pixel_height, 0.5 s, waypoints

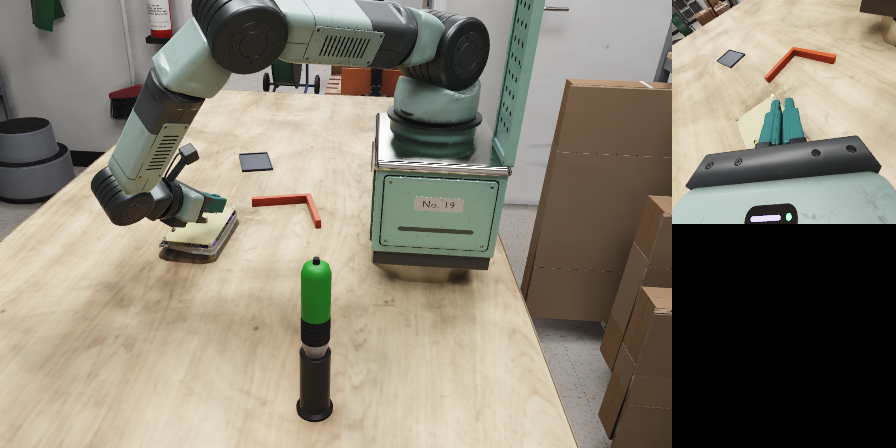R -213 474 952, 46 44 78, 82 12 -55, 6. Camera 563, 1 47 88, 100 -3 0

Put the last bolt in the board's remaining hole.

R206227071515476476494
